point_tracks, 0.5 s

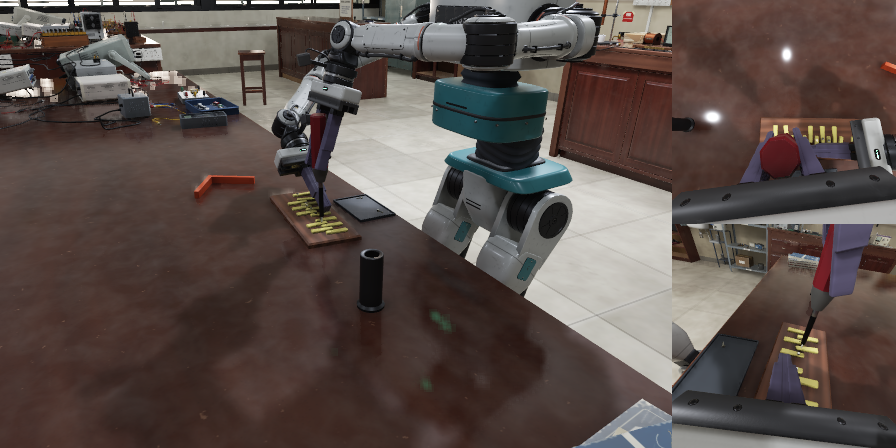R -26 -44 1224, 40 82 -42, -87 20 -44, 0. L -42 -133 1110, -26 93 24, -52 -35 78, 33. Base. Camera 489, 0 -91 -40
0: (304.8, 165.0, 1.274)
1: (327.7, 203.4, 1.228)
2: (320.2, 204.9, 1.219)
10: (330.2, 105.4, 1.081)
11: (309.5, 157.8, 1.131)
12: (321.6, 164.2, 1.089)
base: (0.000, 0.000, 0.000)

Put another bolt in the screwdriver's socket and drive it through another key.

0: (304.8, 164.9, 1.274)
1: (327.7, 203.4, 1.228)
2: (320.2, 204.9, 1.219)
10: (329.9, 106.4, 1.082)
11: (312.8, 160.7, 1.119)
12: (317.4, 163.1, 1.103)
